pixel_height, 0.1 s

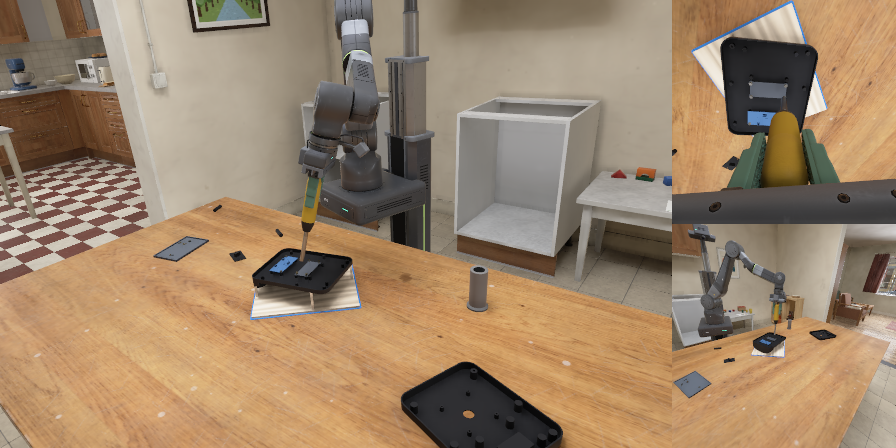R -82 372 1005, -27 96 2, -24 -5 -97, 34. Base. Camera 630, -3 40 92, 100 8 0

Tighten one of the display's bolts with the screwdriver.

R310200253500500500466
